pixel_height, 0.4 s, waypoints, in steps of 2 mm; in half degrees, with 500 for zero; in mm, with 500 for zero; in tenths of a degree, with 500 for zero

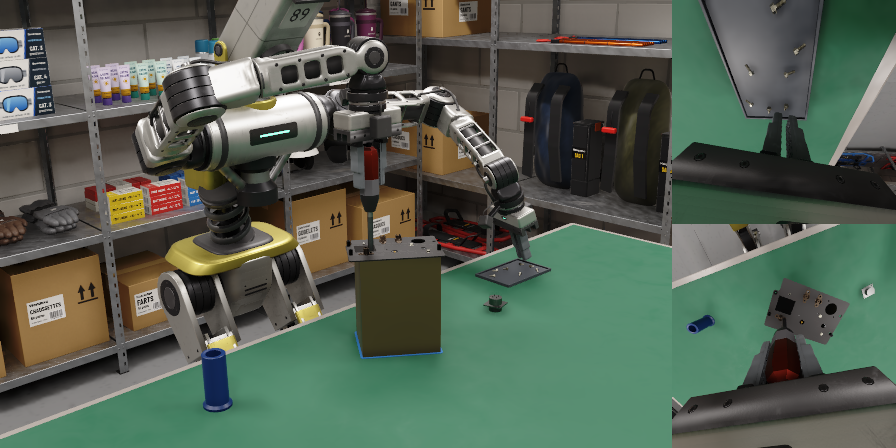R 45 338 1339, 0 100 -1, 81 1 59, 33. L 409 627 1744, 30 95 13, -41 0 91, 8. Base. Camera 1420, -1 30 95, 100 4 0

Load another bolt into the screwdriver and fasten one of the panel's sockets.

R369183537501500500490 L523252396500500500501 B500500500
